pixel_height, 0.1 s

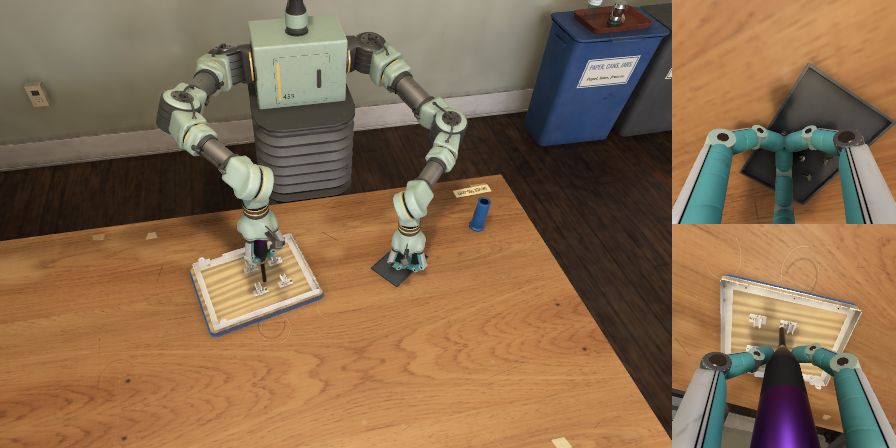R -173 997 828, -2 100 -2, -99 -3 -11, 24, tips 0 -22 144, 17 9 144, -17 9 144. L 225 1164 923, 8 99 -7, -95 6 -31, 0, tips 0 9 130, 8 -4 130, -6 -4 130. Base. Camera 1165, 1 73 68, 100 -2 0

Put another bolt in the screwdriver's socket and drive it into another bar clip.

R259252169500500500485t502525485i469479473m522487485 L406266002500500500499t500499501i499501499m501500500 B500500500
